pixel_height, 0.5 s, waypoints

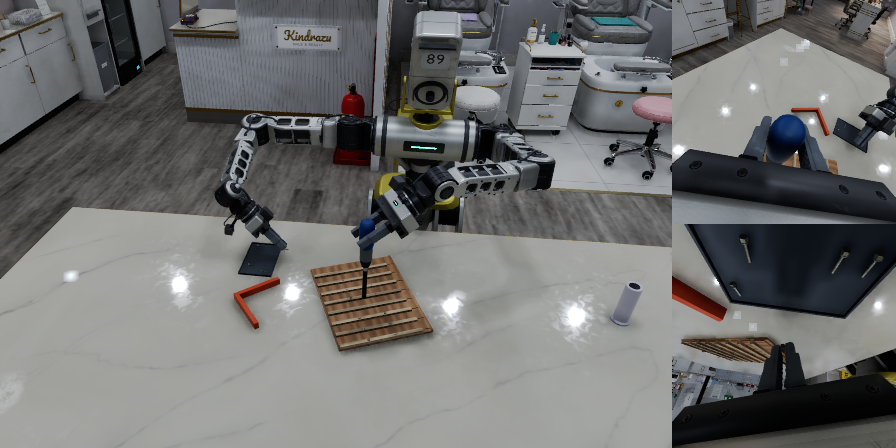R -152 881 1180, 68 72 -16, -8 29 95, 6. L 56 665 918, -82 53 -23, -27 0 96, 34. Base. Camera 940, 0 57 82, 100 0 0

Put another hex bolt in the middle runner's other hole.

R308255063450461536494 L359236276500500500466 B500500500
